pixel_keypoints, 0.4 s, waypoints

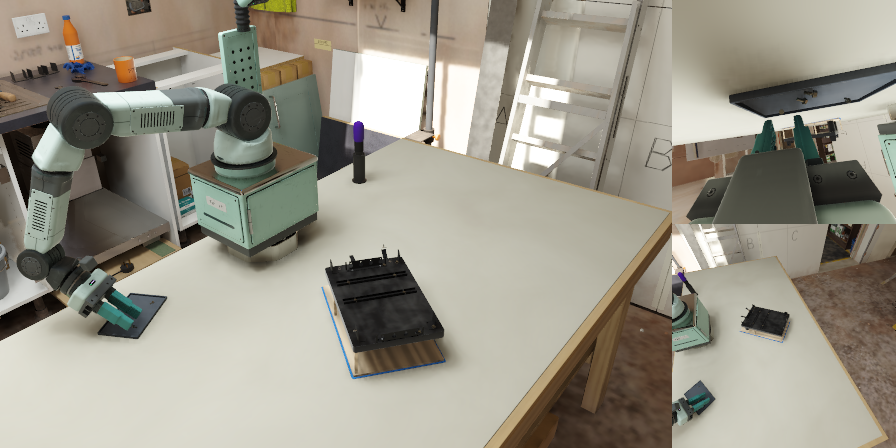R -449 204 1291, 80 58 15, 20 -49 85, 28. Camera 838, -3 -87 -50

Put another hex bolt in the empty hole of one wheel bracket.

R243606516288647501299626501
